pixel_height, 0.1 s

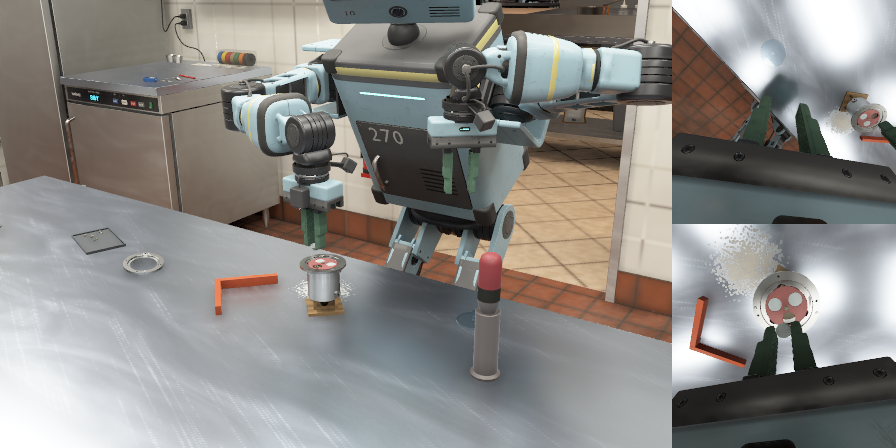R -55 486 1246, 0 100 1, 76 0 -65, 17. L 207 369 1192, -1 100 0, -100 -1 -3, 30. Base. Camera 630, -1 34 94, 100 3 0

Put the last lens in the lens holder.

R317249127499498499497 L459185261
